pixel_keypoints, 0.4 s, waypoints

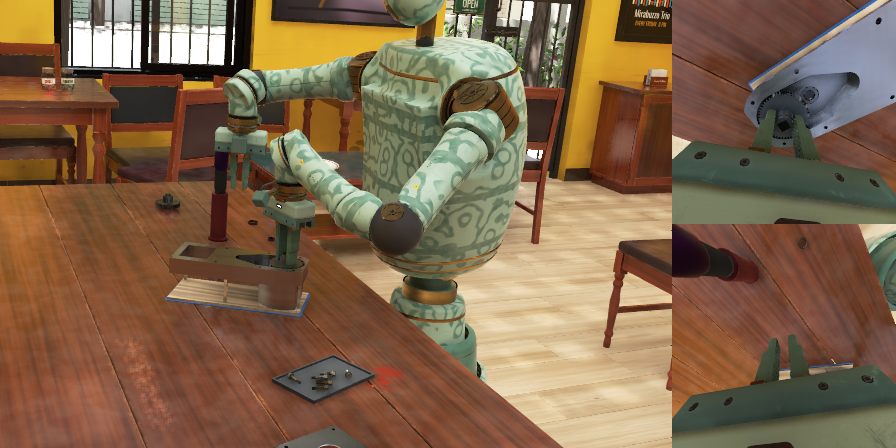R -217 -91 1962, -8 95 29, 100 9 0, 13. L -98 64 1729, -7 95 29, -62 -27 74, 25. Base. Camera 1423, 8 -95 -29

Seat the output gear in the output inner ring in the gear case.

R406360500396437500410439500 L453464500446549495453553506
